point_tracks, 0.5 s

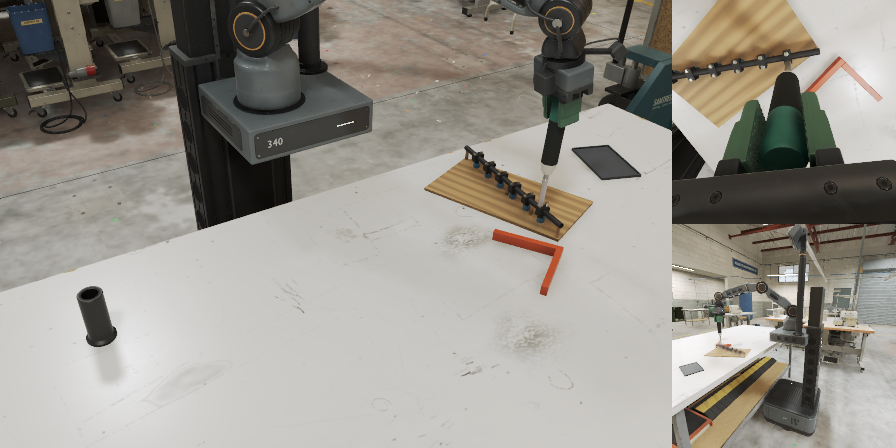R 405 -199 1147, 18 77 62, 37 53 -77, 30. Base. Camera 732, -1 -82 -57
0: (562.7, 50.2, 1.073)
1: (551.3, 107.1, 1.166)
2: (569.3, 118.1, 1.128)
base: (0.000, 0.000, 0.000)

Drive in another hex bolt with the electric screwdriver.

0: (563.0, 49.1, 1.072)
1: (556.9, 109.4, 1.154)
2: (564.0, 113.7, 1.138)
